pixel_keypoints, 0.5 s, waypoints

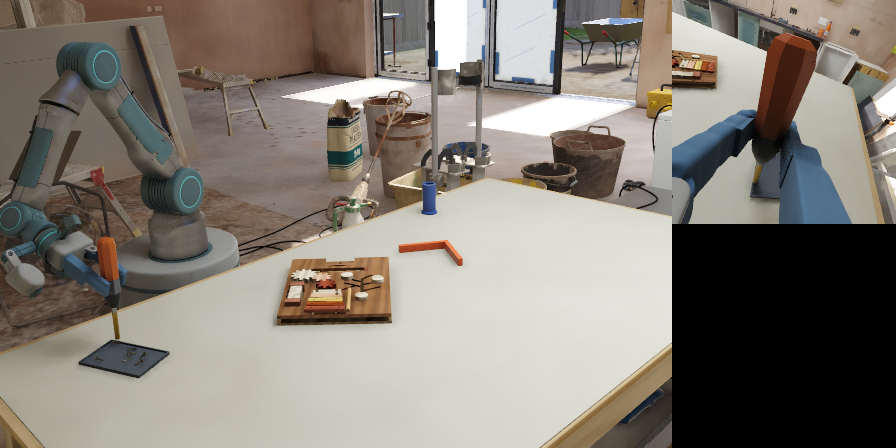R -452 122 1423, 80 50 -33, -52 31 -80, 33. Base. Camera 713, -5 -94 -34

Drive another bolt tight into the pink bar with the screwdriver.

R263533455304605475288618483 B500500500
